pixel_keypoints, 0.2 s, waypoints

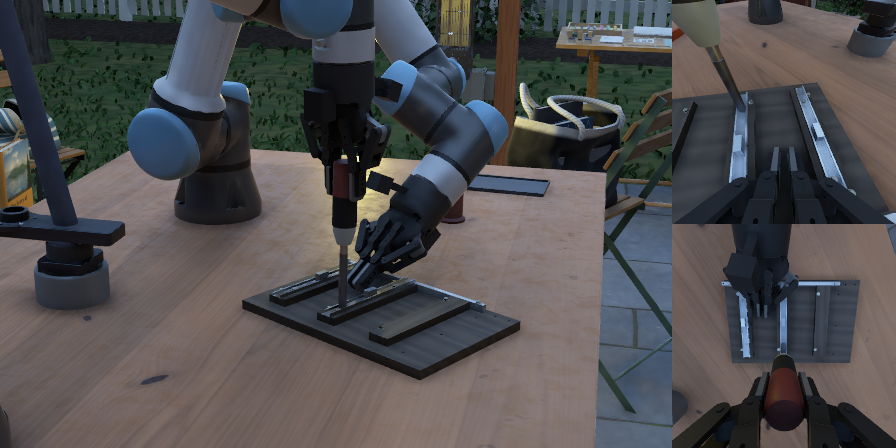R 11 -57 1347, 2 94 33, 72 22 -66, 31. L 39 67 1487, -62 75 -23, -59 -26 77, 8. Camera 1324, 0 -95 -31

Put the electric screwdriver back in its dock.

R508271496499409491517416502 L580476500520567501534577499
